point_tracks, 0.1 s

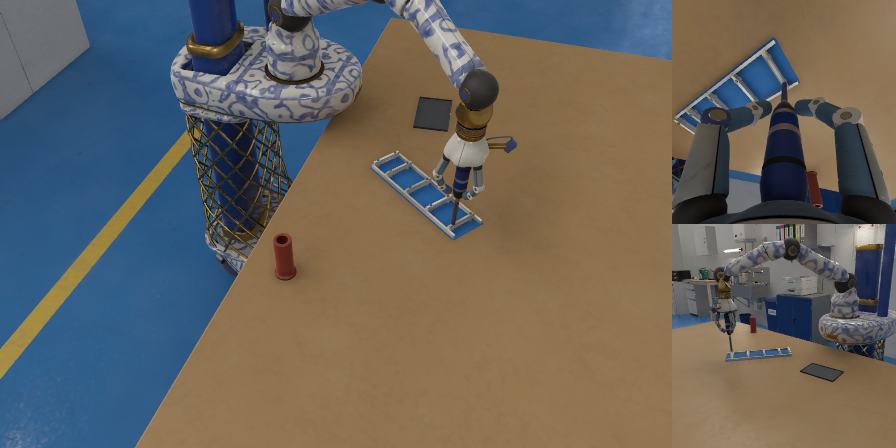R 268 -79 1381, -1 70 72, -46 63 -62, 31, tips 0 -24 145, 21 10 145, -19 13 145. Base. Camera 1056, -1 -71 -71
0: (466.8, 143.6, 1.295)
1: (462.1, 180.0, 1.397)
2: (454.0, 194.0, 1.365)
3: (0.000, -0.024, 0.145)
4: (0.021, 0.010, 0.145)
5: (-0.019, 0.013, 0.145)
base: (0.000, 0.000, 0.000)

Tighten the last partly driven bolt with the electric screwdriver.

0: (466.8, 144.8, 1.296)
1: (460.5, 180.3, 1.399)
2: (452.5, 194.3, 1.368)
4: (0.020, 0.010, 0.145)
5: (-0.019, 0.012, 0.145)
